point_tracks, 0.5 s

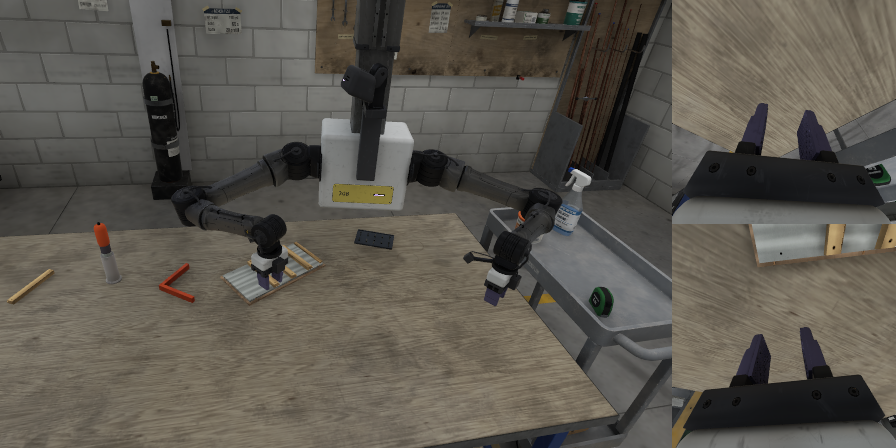R -192 164 1274, -6 84 54, 67 -37 65, 39. L 464 209 1266, -7 84 53, 67 -36 65, 39. Base. Camera 969, 6 -84 -54
0: (268.5, 245.8, 1.209)
1: (261.7, 283.6, 1.255)
2: (277.1, 274.4, 1.293)
10: (505.2, 261.9, 1.202)
11: (498.1, 289.9, 1.285)
12: (489.5, 299.4, 1.247)
base: (0.000, 0.000, 0.000)

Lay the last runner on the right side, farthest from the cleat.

0: (268.5, 245.2, 1.214)
1: (261.6, 282.8, 1.259)
2: (277.0, 273.7, 1.298)
10: (504.2, 261.4, 1.206)
11: (497.2, 289.3, 1.290)
12: (488.5, 298.8, 1.252)
base: (-0.003, -0.001, -0.001)
